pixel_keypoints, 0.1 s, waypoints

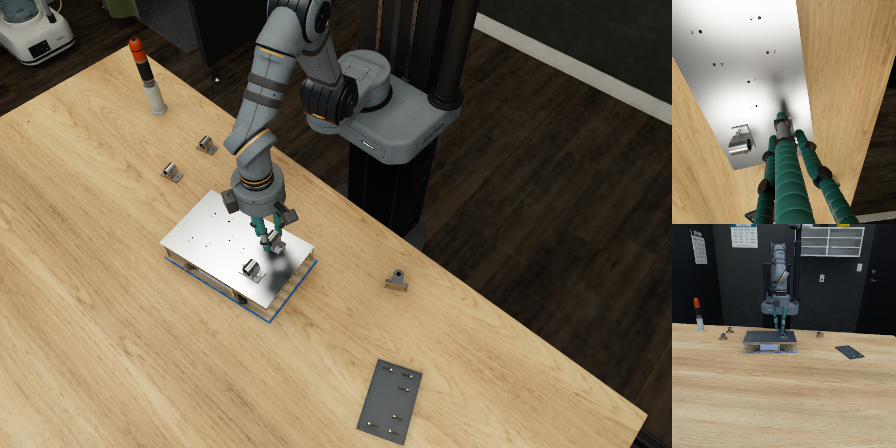R -149 26 1165, 0 57 82, 4 -82 57, 34. Base. Camera 1080, 0 -56 -83

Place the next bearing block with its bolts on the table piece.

R425468505431530507433505502 B500501500
